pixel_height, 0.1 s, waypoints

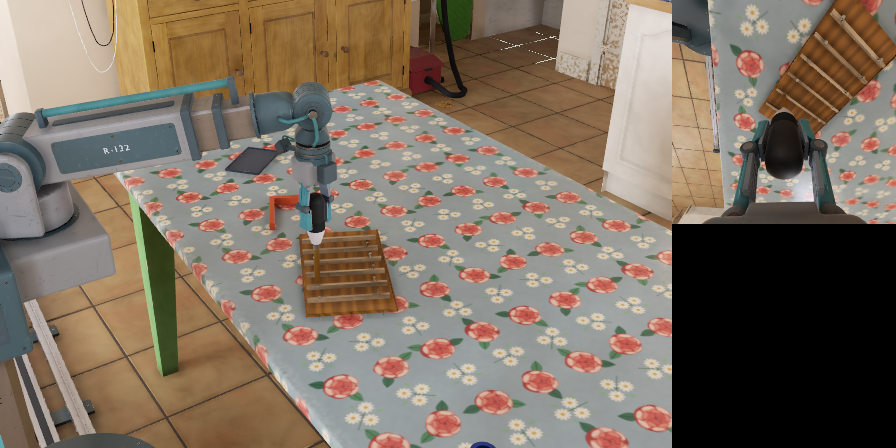R -53 739 1318, 0 100 0, 73 0 69, 36. Base. Camera 914, -1 50 87, 100 2 0

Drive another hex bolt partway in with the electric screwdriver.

R314216175500555500484 B500500500
